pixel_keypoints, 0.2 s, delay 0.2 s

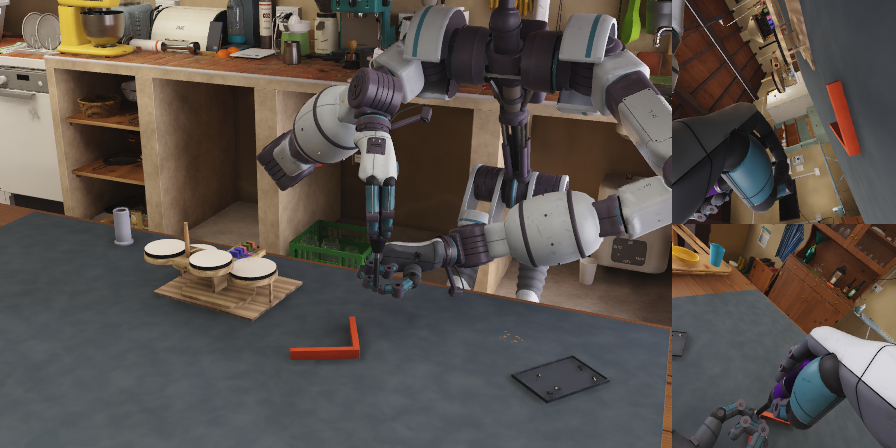R 81 1 1447, -1 94 34, -11 33 -94, 25, tips 22 35 153, 33 79 154, 9 82 154. L 79 123 1490, -43 45 -79, 89 33 -30, 0, tips 26 -49 133, 28 -65 135, 9 -55 83. Base. Camera 1547, 0 -93 -37

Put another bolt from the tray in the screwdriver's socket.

R547397499545487495544495504t502527491i499491497m499483493 L563548500545597500535591500t499497498i500502498m500500499 B500500500
